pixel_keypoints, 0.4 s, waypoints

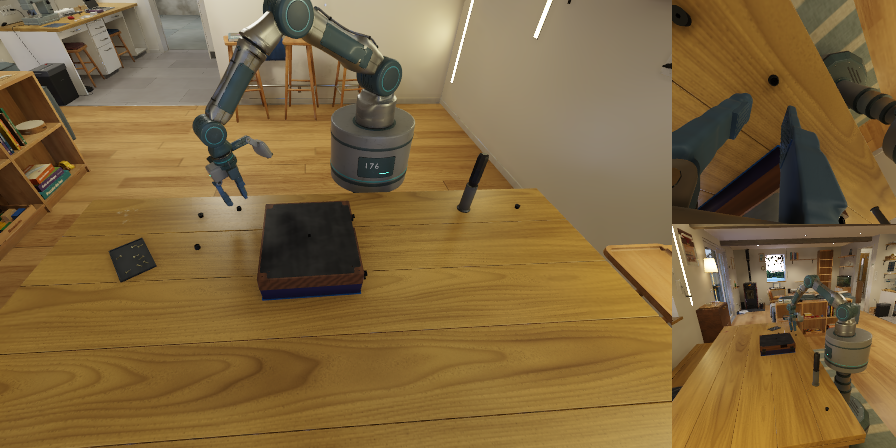R -319 -99 1045, 14 65 74, 77 -54 33, 40. Base. Camera 1467, 2 -75 -67

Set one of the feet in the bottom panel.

R389417524395463522410451520 B500500500
